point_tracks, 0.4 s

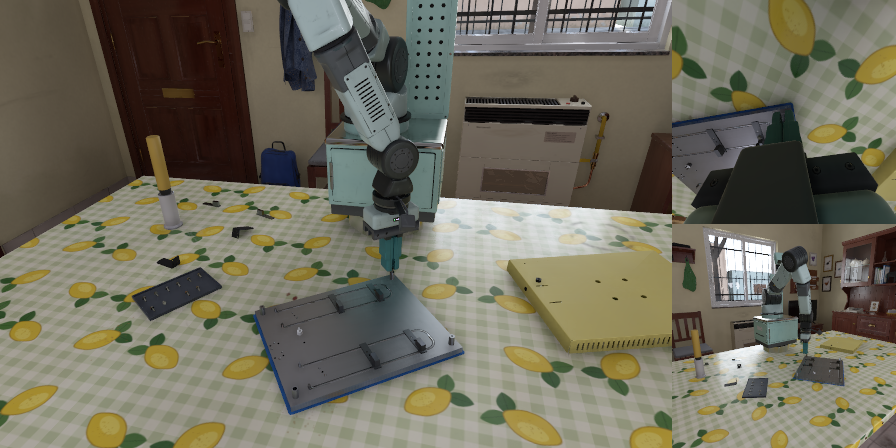R 107 76 873, 4 88 46, 93 -21 31, 5. Camera 1282, -4 -88 -46
0: (390.1, 206.6, 0.817)
1: (383.4, 262.6, 0.869)
2: (394.6, 259.6, 0.877)

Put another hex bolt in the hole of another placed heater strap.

0: (388.0, 199.7, 0.806)
1: (382.1, 257.7, 0.855)
2: (391.8, 252.9, 0.869)
